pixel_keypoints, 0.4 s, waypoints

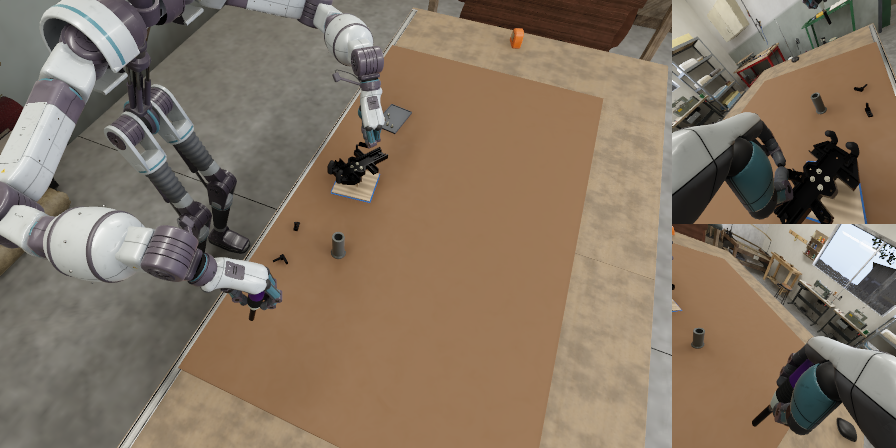R -184 167 1046, 1 59 81, 100 -1 0, 25, tips 22 37 152, 33 82 154, 9 83 153. L 105 -270 1542, 0 59 80, -27 -77 57, 0, tips 25 -48 132, 27 -71 135, 9 -56 79. Base. Camera 2033, 0 -59 -80

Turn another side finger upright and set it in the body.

R407568499410611499423610499t501522493i499490497m499487495 L534367478531406480532412479t501497499i501503499m500499500 B500500500
